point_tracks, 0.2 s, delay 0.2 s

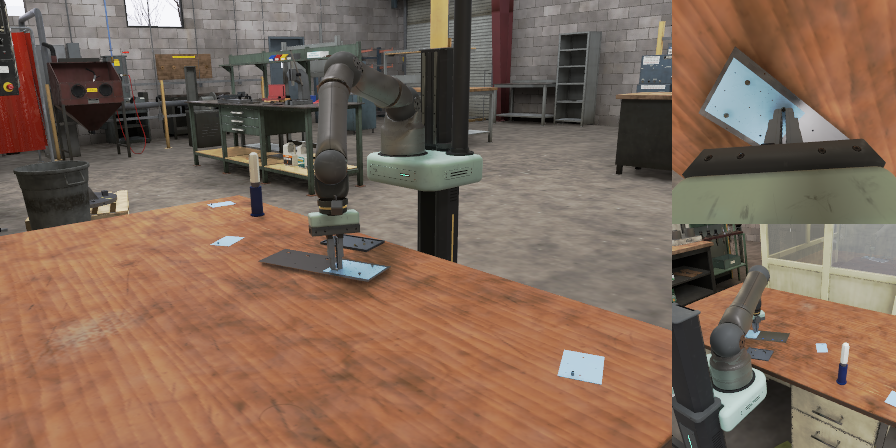R 0 92 1296, 5 98 18, -98 8 -18, 5. Base. Camera 1209, -3 -97 -26
0: (332.3, 211.6, 1.274)
1: (340.3, 262.2, 1.298)
2: (329.8, 263.3, 1.293)
base: (0.000, 0.000, 0.000)

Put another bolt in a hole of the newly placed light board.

0: (335.6, 212.0, 1.276)
1: (341.9, 263.3, 1.295)
2: (331.3, 263.1, 1.299)
